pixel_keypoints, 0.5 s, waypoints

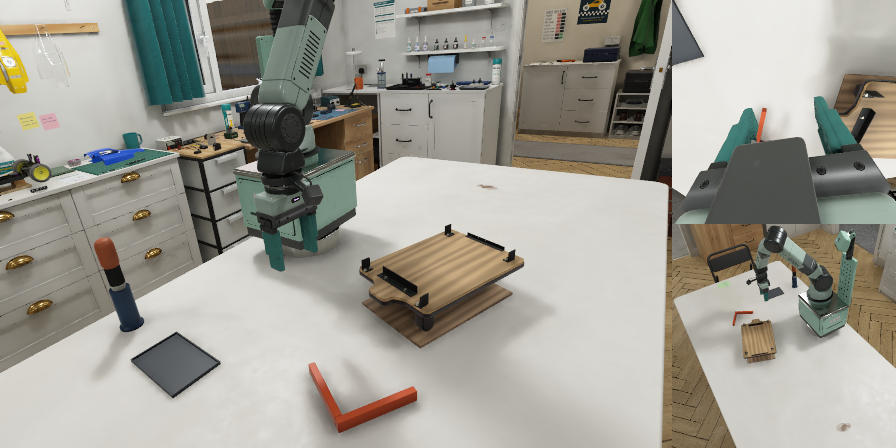R -74 52 726, 10 91 41, 67 -36 65, 70. Camera 517, -8 -91 -41

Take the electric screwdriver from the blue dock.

R351421522354532506376500534
